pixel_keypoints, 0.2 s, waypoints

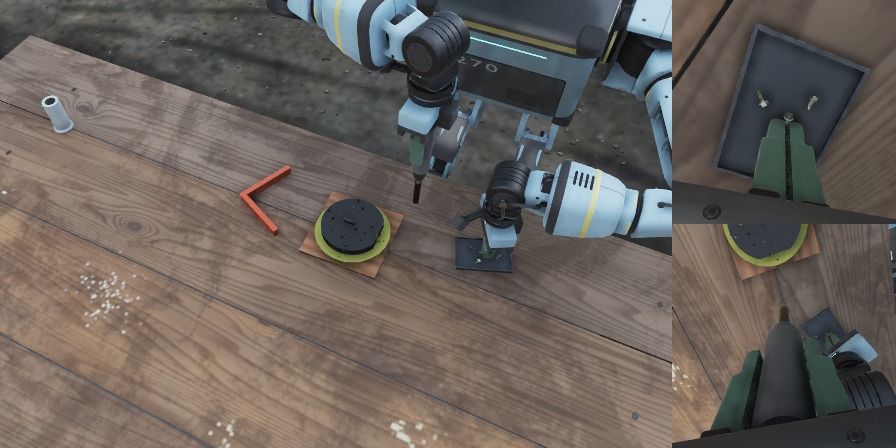R 141 -123 995, 2 58 81, 49 -72 50, 31. L 312 54 1244, 3 58 81, -3 -81 58, 2. Base. Camera 1068, -3 -58 -82

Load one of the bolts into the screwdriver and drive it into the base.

R591305499582392507587381492 L662483494650530493651539496
